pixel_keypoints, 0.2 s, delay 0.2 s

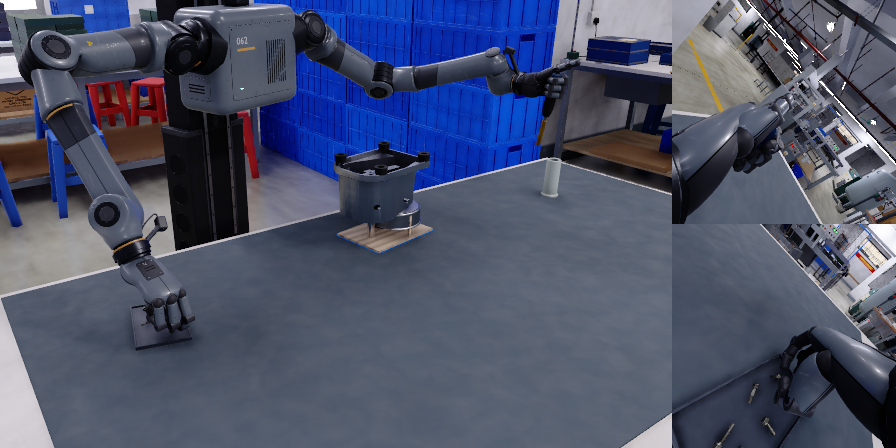R -296 185 1102, 0 92 39, 75 25 -61, 2, tips 17 33 107, 25 59 109, 6 44 75, -13 40 67. L 593 -360 1618, 7 39 -92, -100 2 -7, 0, tips 71 -94 79, 24 -34 69, 6 -31 62, -12 -31 59. Base. Camera 613, 0 -92 -39

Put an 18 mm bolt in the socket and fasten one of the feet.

R325554498328639500336648496t500500500i499500500m500500499r500500499 L707281500720293500728293500t497499500i500499494m500498496r500499497 B500500500
